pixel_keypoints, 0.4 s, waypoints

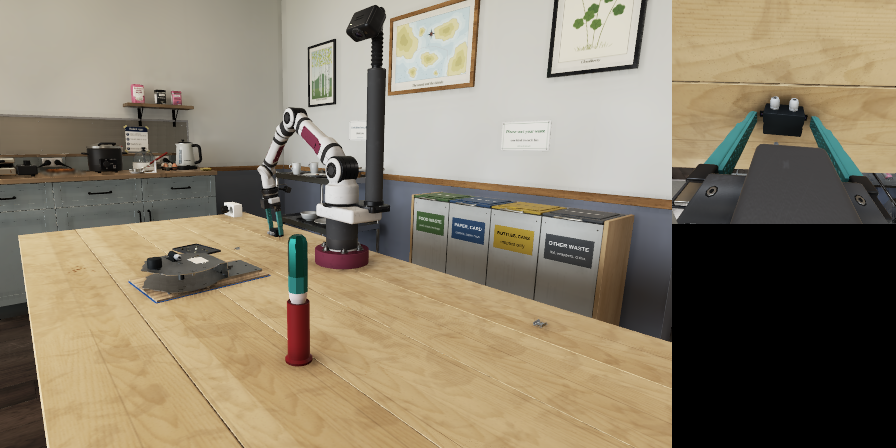R -242 25 1723, 11 96 26, -55 -16 82, 79. Camera 377, 1 -98 -19

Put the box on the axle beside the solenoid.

R435467501
